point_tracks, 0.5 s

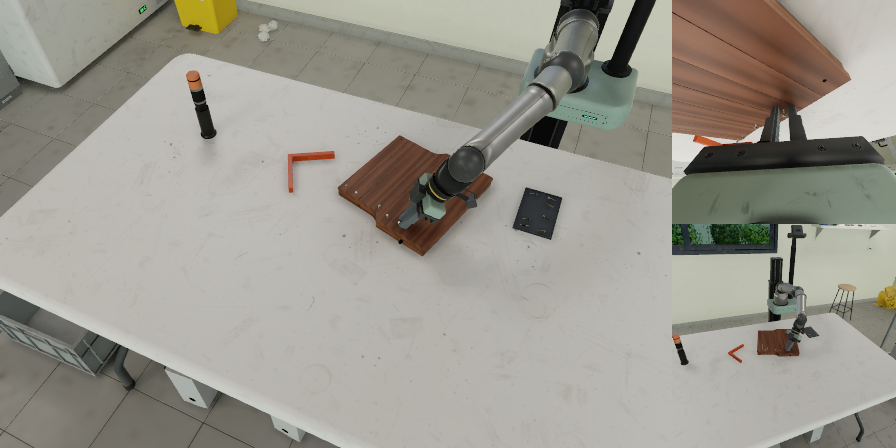R 169 -9 1349, -51 54 66, 0 77 -63, 12. Base. Camera 1849, -3 -63 -77
0: (435.0, 191.2, 1.269)
1: (403.5, 214.6, 1.359)
2: (404.5, 224.6, 1.339)
base: (0.000, 0.000, 0.000)

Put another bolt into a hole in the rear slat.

0: (436.1, 188.4, 1.260)
1: (404.6, 212.1, 1.350)
2: (405.6, 222.2, 1.330)
